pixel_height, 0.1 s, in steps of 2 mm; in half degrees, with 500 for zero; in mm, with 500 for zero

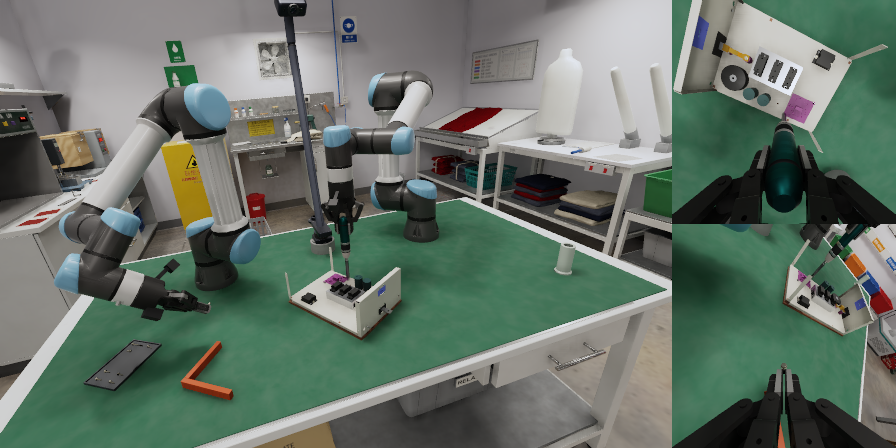R -390 481 677, 70 63 33, 70 -53 -48, 2. L -7 388 915, 0 100 0, -96 0 28, 30. Camera 1360, -3 38 92, 100 8 0

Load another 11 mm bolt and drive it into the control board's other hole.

R205304441516509500498 L343226486500500500490
